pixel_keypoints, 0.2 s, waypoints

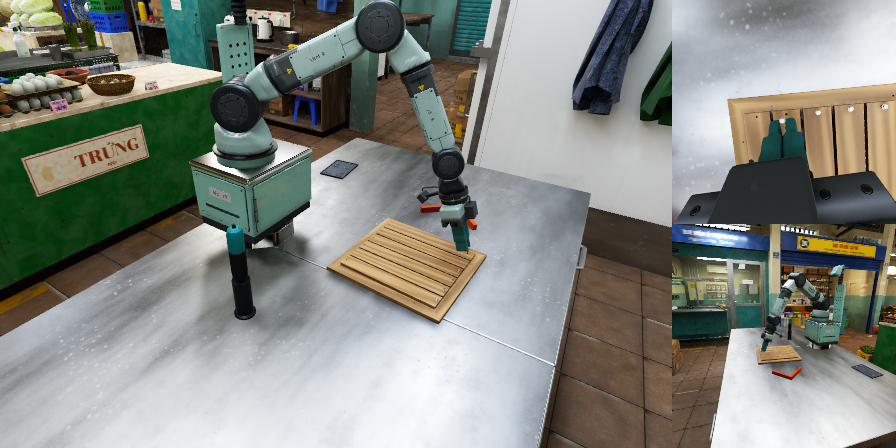R 321 53 1008, 28 89 36, -53 45 -72, 6. Camera 649, 2 -85 -53

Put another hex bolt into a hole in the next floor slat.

R616466502625528499623533504
